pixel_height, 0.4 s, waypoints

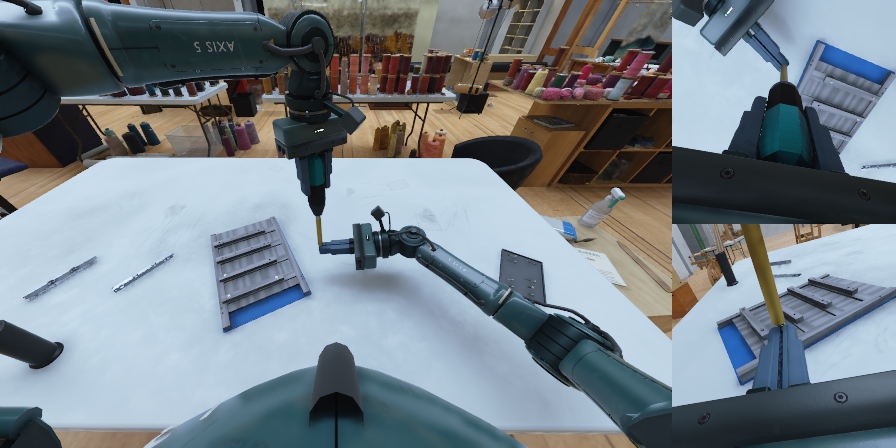R -29 410 367, -99 11 0, 0 1 100, 1. L -38 229 367, 1 100 -1, -82 0 -57, 33. Base. Head 0 42. Camera 490, 0 67 74, 100 0 0

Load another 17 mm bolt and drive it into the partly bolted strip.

R322246085500499510499 L315185257500500500467 B500500500
